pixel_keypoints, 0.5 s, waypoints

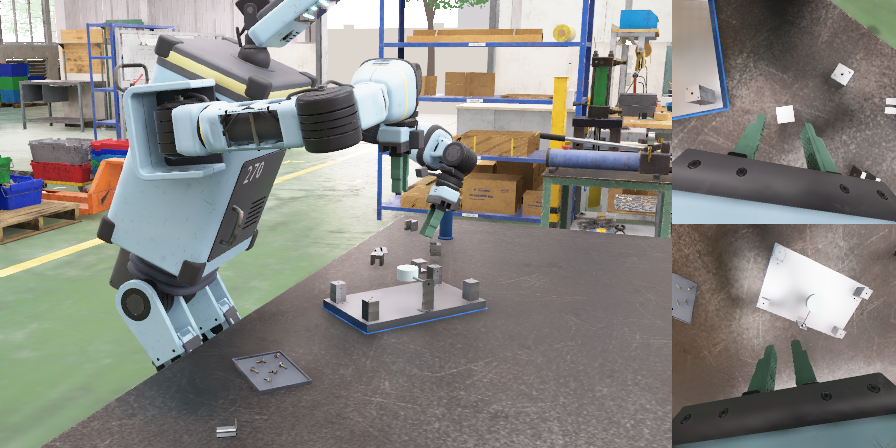R 129 -77 1515, 1 97 23, 43 -21 88, 21. L 235 21 1932, -40 92 1, -13 -6 99, 47. Base. Camera 558, 0 -97 -22

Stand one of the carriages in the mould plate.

R542418409536516414547511408 L623502524584542508599551512 B500500500
